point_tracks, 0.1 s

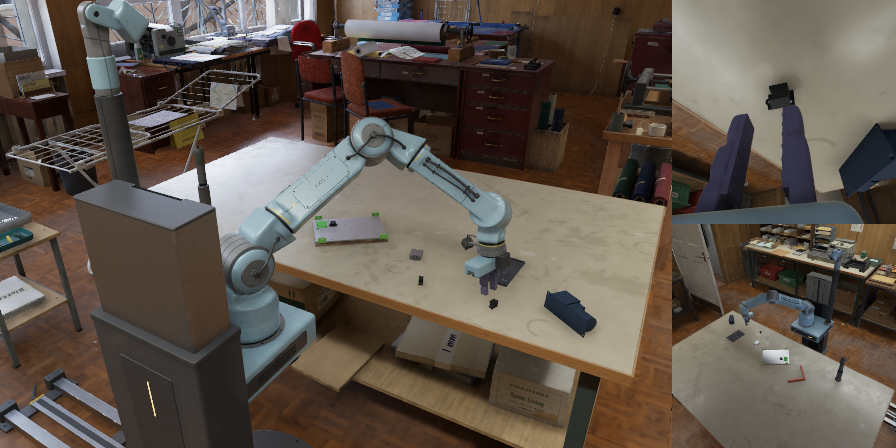R 385 151 1322, 11 93 34, 78 -29 55, 23. Base. Camera 1543, -2 -90 -44
0: (490.3, 239.5, 1.281)
1: (485.4, 287.6, 1.310)
2: (496.4, 281.3, 1.334)
base: (0.000, 0.000, 0.000)

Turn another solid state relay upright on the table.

0: (488.3, 239.4, 1.286)
1: (485.2, 287.9, 1.311)
2: (496.2, 281.6, 1.335)
